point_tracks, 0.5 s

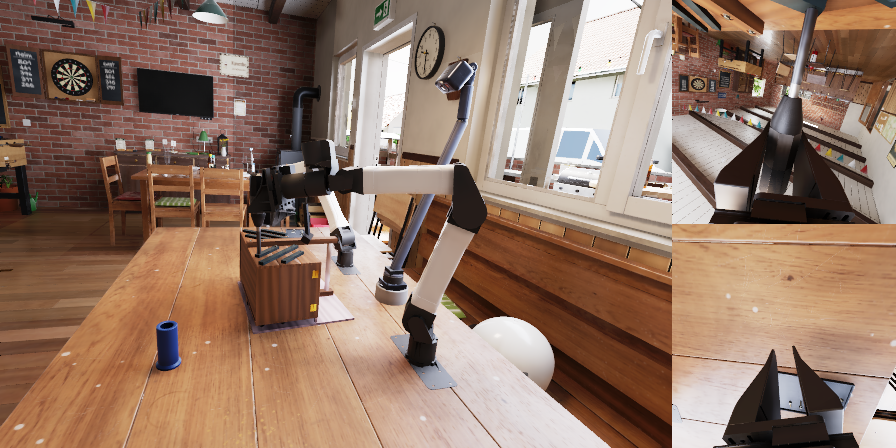R -295 -2 1628, -16 98 11, -51 -17 84, 22. L -194 -38 854, -95 7 31, -29 23 -93, 34. Camera 483, 7 -97 -24
0: (275.0, 197.0, 1.615)
1: (273.1, 223.4, 1.610)
2: (269.8, 221.8, 1.646)
10: (300.5, 203.4, 0.817)
11: (249.5, 209.7, 0.829)
12: (260.6, 205.4, 0.879)

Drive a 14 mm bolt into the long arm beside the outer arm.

0: (289.4, 196.9, 1.691)
1: (288.1, 222.1, 1.698)
2: (286.6, 220.0, 1.737)
10: (300.5, 203.4, 0.817)
11: (250.7, 209.3, 0.834)
12: (259.5, 205.9, 0.874)
